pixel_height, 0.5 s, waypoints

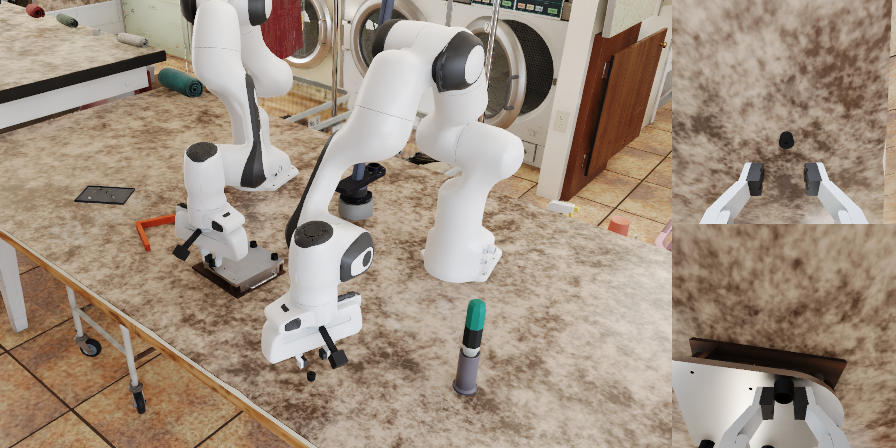R -282 867 1308, 0 100 0, -83 0 56, 16. L -31 865 966, 0 100 0, -86 0 -50, 34. Camera 924, 1 51 86, 100 -2 0

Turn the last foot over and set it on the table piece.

R212258057499500500514 L312356057500500500499
